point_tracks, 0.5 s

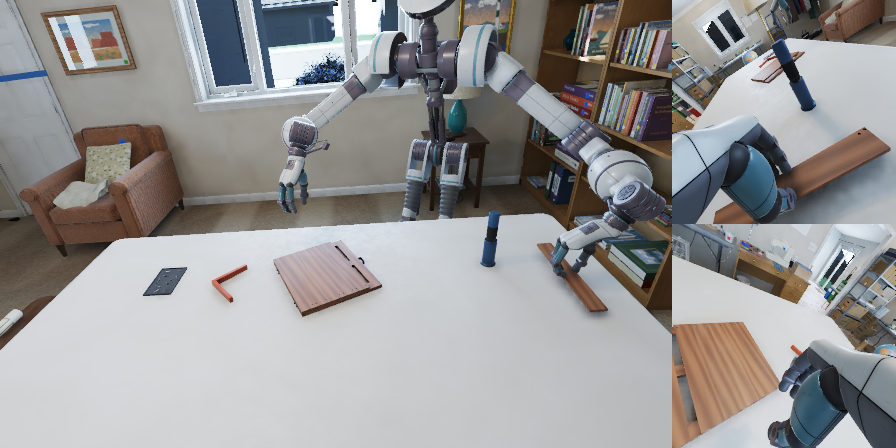R -137 -71 1334, 12 86 49, -53 47 -70, 47, tips 22 24 153, 30 91 155, 6 92 155. L 694 130 1102, 8 85 52, 100 -9 0, 24, tips 21 -37 152, 30 -79 154, 6 -84 154. Base. Camera 760, -9 -87 -49
0: (290.8, 172.2, 1.276)
1: (302.4, 199.2, 1.358)
2: (291.2, 207.3, 1.311)
3: (0.022, 0.024, 0.153)
4: (0.030, 0.091, 0.155)
5: (0.006, 0.092, 0.155)
10: (578.6, 232.8, 1.041)
11: (575.6, 266.0, 1.102)
12: (560.8, 267.3, 1.103)
13: (0.021, -0.037, 0.152)
14: (0.030, -0.079, 0.154)
15: (0.006, -0.084, 0.154)
base: (0.000, 0.000, 0.000)

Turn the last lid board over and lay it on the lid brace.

0: (292.1, 169.7, 1.272)
1: (313.0, 193.9, 1.342)
2: (301.5, 204.1, 1.304)
5: (0.006, 0.091, 0.155)
10: (575.9, 203.0, 1.013)
11: (562.5, 233.3, 1.097)
12: (553.8, 234.9, 1.093)
13: (0.024, -0.063, 0.143)
14: (0.029, -0.062, 0.148)
15: (0.006, -0.075, 0.151)
